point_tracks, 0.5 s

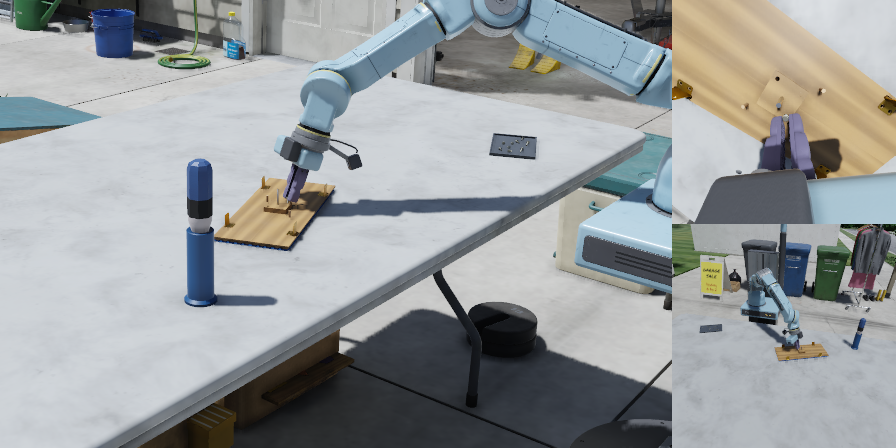R -76 -53 1869, -32 93 19, -51 -34 79, 6. Base. Camera 680, 4 -93 -37
0: (313.3, 128.6, 1.847)
1: (295.1, 195.3, 1.859)
2: (288.2, 190.7, 1.880)
base: (0.000, 0.000, 0.000)

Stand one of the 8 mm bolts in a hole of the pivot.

0: (313.2, 130.9, 1.848)
1: (294.2, 197.0, 1.863)
2: (288.8, 193.4, 1.879)
